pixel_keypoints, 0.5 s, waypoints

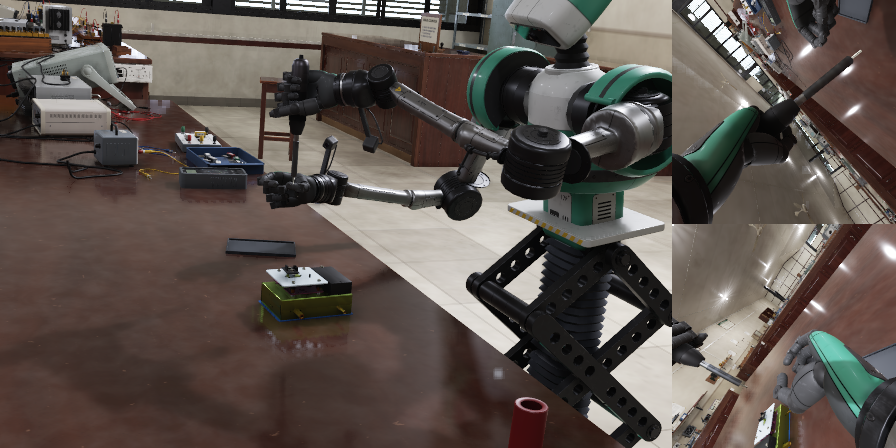R -109 -74 1708, -2 17 -99, -99 -11 0, 5, tips 18 33 107, 18 62 108, 7 43 74, -10 40 65, -21 39 59. L -128 -222 1561, -96 10 -26, 27 12 -96, 0, tips 35 -64 103, 20 -39 66, 6 -38 66, -9 -34 62, -22 -32 59. Base. Camera 540, 8 -96 -26

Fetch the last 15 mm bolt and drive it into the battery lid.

R449392497454432506439428504t499500500i500500500m500500501r500500500l500500500 L518359449455367448452366448t500499499i500494491m499492494r499492492l500490488 B500500500
